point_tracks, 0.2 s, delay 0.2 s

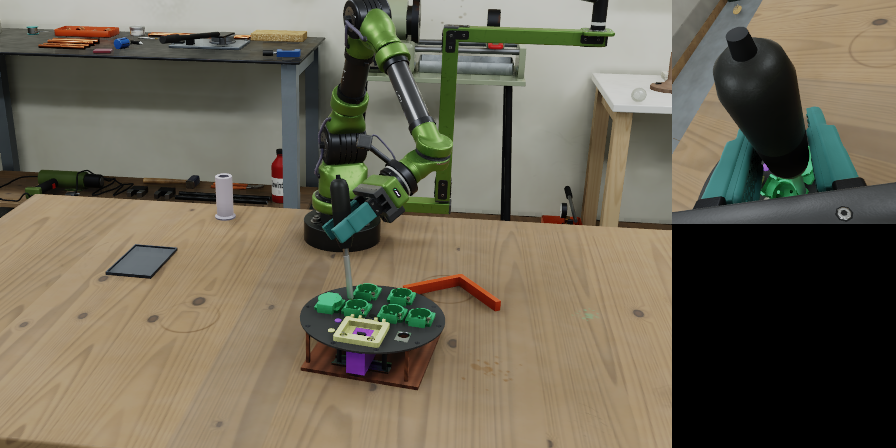R 2 11 1404, -75 62 -22, -35 -10 93, 36. Camera 1466, 1 -93 -36
0: (389.7, 185.6, 1.430)
1: (342.2, 231.6, 1.378)
2: (330.4, 228.1, 1.430)

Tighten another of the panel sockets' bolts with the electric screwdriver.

0: (393.2, 187.0, 1.418)
1: (340.4, 232.1, 1.387)
2: (336.1, 230.0, 1.405)
